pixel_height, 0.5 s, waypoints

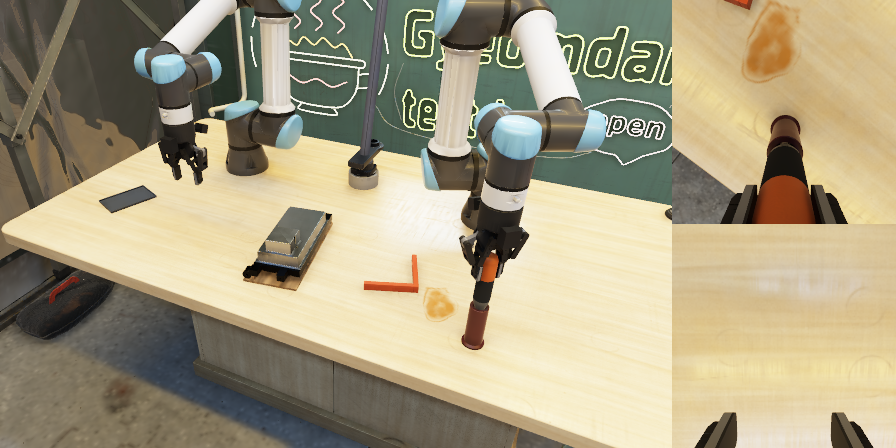R -387 609 1185, 0 100 0, 90 0 -43, 60. L 294 608 789, -2 100 1, 97 1 25, 35. Camera 811, 0 54 84, 100 0 0

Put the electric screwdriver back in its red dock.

R186174202 L487267202500500500523
